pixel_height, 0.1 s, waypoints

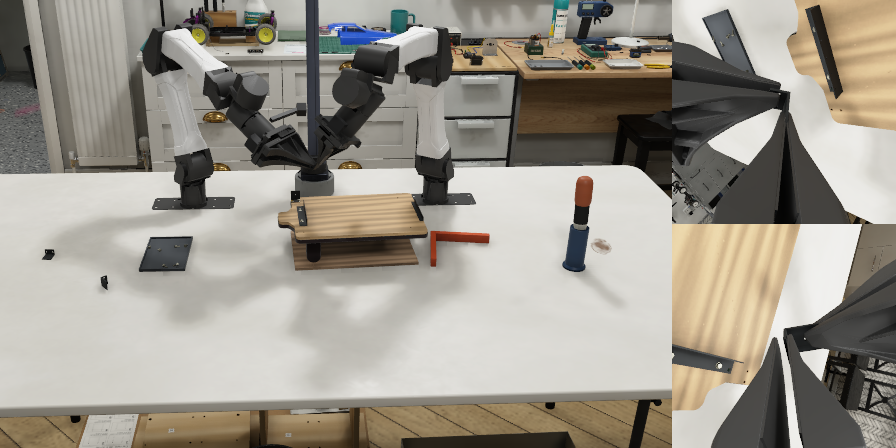R -51 637 1580, 70 55 -46, 44 -83 -34, 7. L -28 624 1563, -63 78 -3, 69 54 -47, 1. Camera 835, 0 44 90, 100 0 0

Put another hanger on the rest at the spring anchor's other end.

R309162199500500501500 L321159212499501500499
